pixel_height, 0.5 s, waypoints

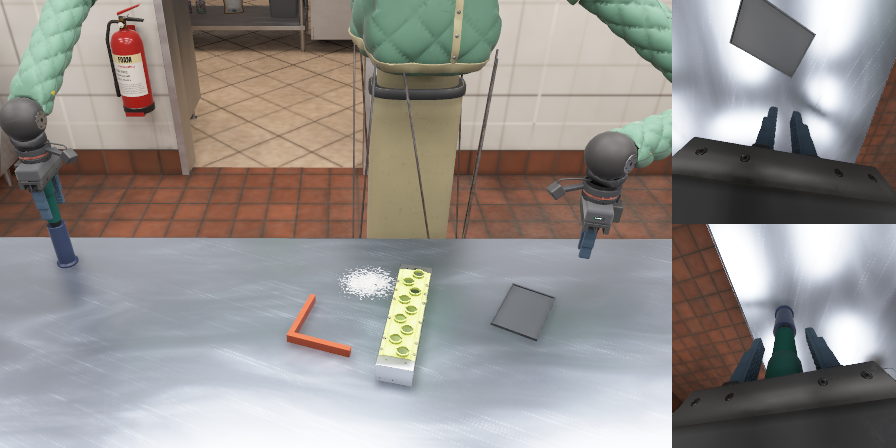R -633 720 1138, 3 100 -1, -1 -1 -100, 58. L 497 725 980, 0 100 -1, 27 1 96, 19. Base. Camera 877, 0 56 83, 100 0 0

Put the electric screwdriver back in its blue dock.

R041166252500500500500 L584247152500500500500 B500500500
